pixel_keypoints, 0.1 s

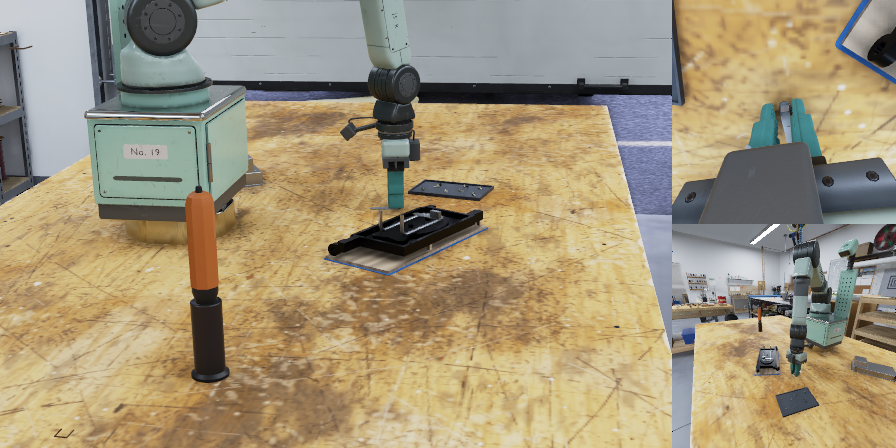R 113 -46 1991, 3 95 30, -2 30 -95, 18. Camera 570, -2 -95 -30

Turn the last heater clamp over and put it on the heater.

R557371500
